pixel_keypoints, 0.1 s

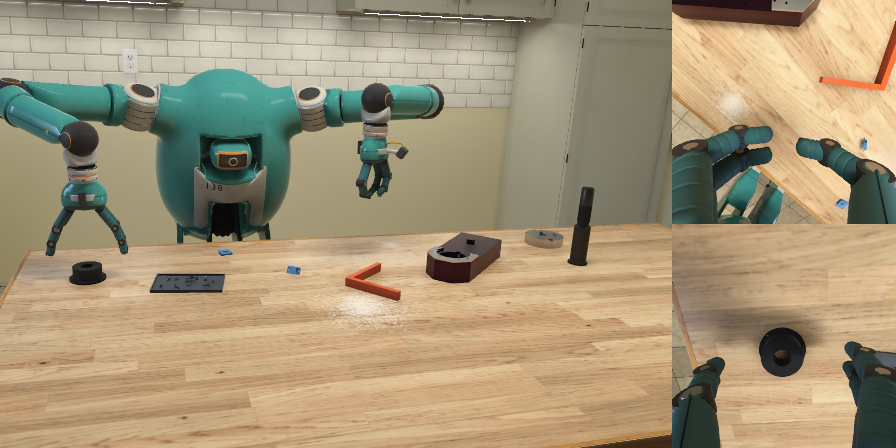R -532 50 1409, -4 96 28, 97 -4 26, 126, tips 0 -75 146, 12 74 147, -12 74 147. L 87 -65 1584, -3 96 28, -51 23 -83, 22, tips 0 20 130, 12 -19 130, -12 -19 130. Base. Camera 527, 4 -96 -28

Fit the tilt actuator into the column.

R249453500218537501286532498t500507500i500494500m500494500 L537385500530462498540456502t500501501i500499500m500500500 B500500500
